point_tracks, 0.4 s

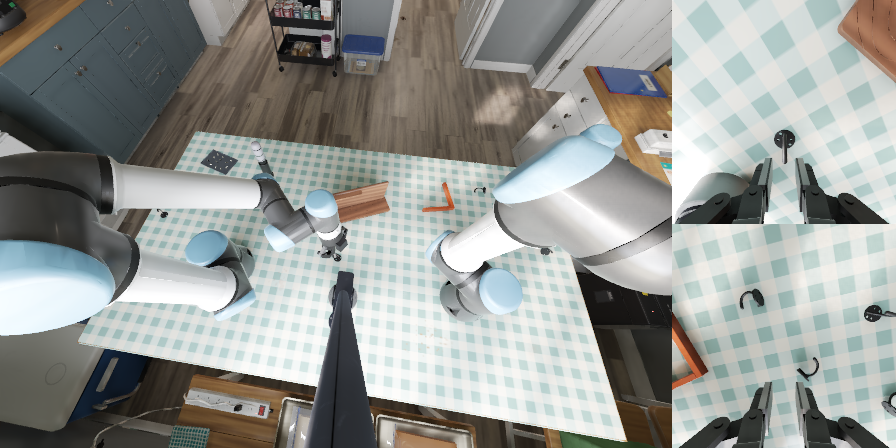R 658 -102 818, -2 41 91, 93 34 -13, 23. L -1 93 797, 13 52 84, 65 -69 32, 22. Camera 842, 0 -42 -91
0: (544.1, 175.2, 0.708)
1: (509.3, 193.1, 0.820)
2: (521.4, 196.8, 0.815)
10: (329.5, 232.7, 0.695)
11: (338.5, 244.8, 0.803)
12: (330.7, 253.4, 0.790)

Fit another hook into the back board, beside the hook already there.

0: (553.6, 187.8, 0.718)
1: (514.7, 203.8, 0.825)
2: (523.4, 204.9, 0.831)
10: (329.4, 235.6, 0.719)
11: (338.2, 246.9, 0.827)
12: (330.6, 255.3, 0.813)
